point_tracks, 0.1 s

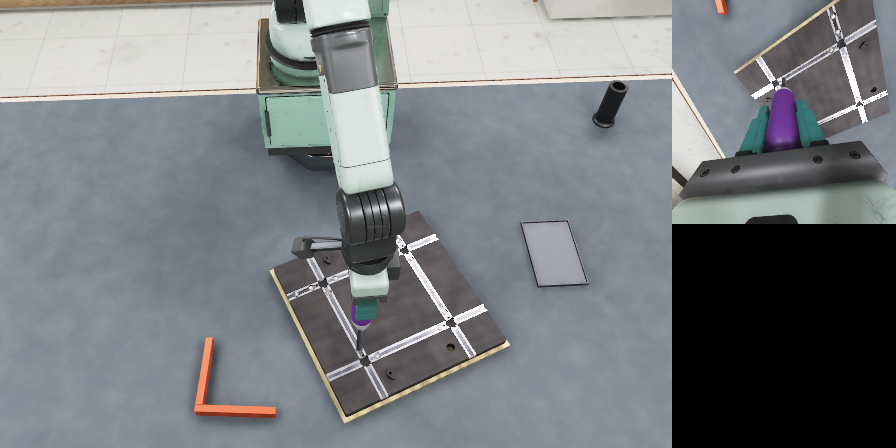R 42 115 1002, 0 58 81, -9 -81 58, 34. Camera 1071, 0 -58 -81
0: (365.9, 256.1, 0.905)
1: (364.8, 315.3, 0.986)
2: (360.7, 283.7, 1.018)

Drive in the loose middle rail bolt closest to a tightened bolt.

0: (366.0, 256.4, 0.906)
1: (364.4, 312.7, 0.990)
2: (361.0, 286.9, 1.016)
